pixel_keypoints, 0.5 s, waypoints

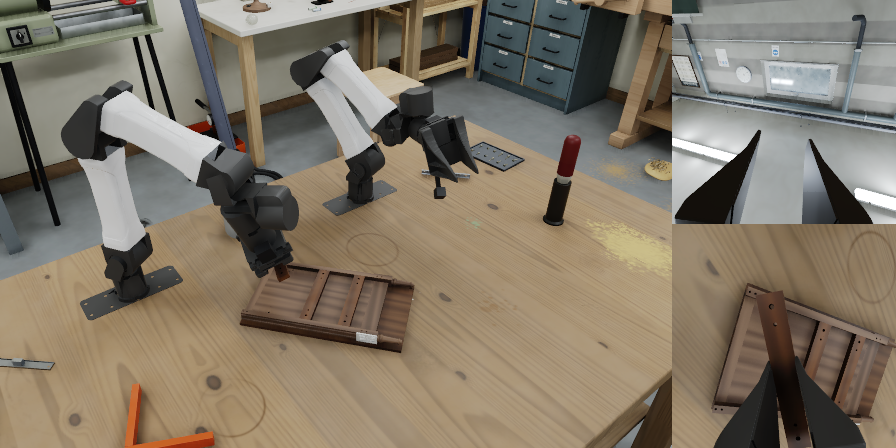R -120 51 1099, 31 58 75, 89 -46 -1, 21. L 256 -100 1121, 28 41 -87, 92 -39 12, 43. Camera 782, -2 -82 -58

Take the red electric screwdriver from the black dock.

R431511517434563522451565516 L616400527673411562651434538
